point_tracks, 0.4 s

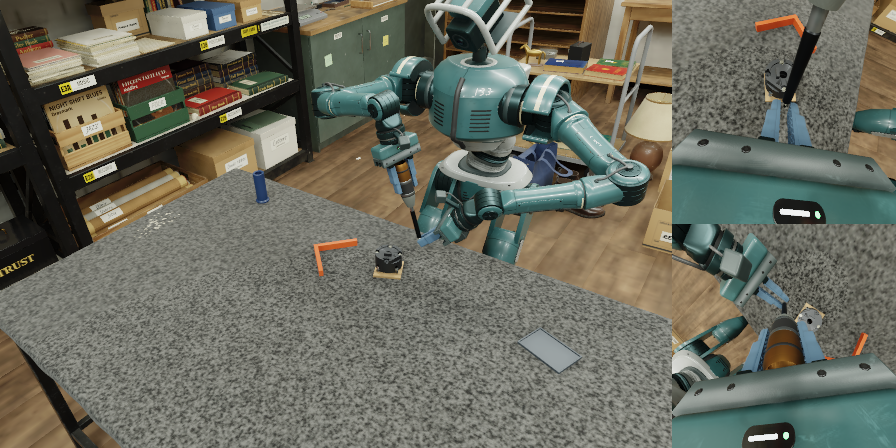R 175 -98 1289, 30 86 40, -85 44 -31, 38. L 232 41 1350, -61 42 67, 46 -50 73, 12. Base. Camera 1671, -7 -84 -54
0: (392.2, 139.6, 1.241)
1: (413.7, 179.3, 1.298)
2: (395.3, 188.8, 1.281)
10: (458.6, 219.3, 1.270)
11: (425.3, 235.6, 1.362)
12: (421.4, 241.9, 1.339)
base: (0.000, 0.000, 0.000)

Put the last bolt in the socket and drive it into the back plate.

0: (391.7, 138.5, 1.240)
1: (407.3, 181.3, 1.291)
2: (400.9, 184.6, 1.285)
10: (464.8, 218.3, 1.261)
11: (430.9, 234.6, 1.353)
12: (426.8, 241.4, 1.329)
